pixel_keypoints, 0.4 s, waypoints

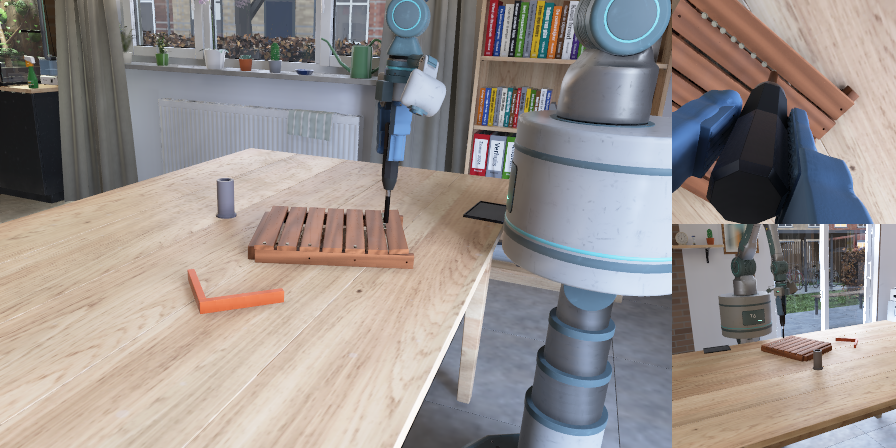R 112 -134 1076, -7 95 30, 36 31 -88, 29. Base. Camera 405, 3 -95 -32

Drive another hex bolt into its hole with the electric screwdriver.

R492276561487366547491367572 B500500500
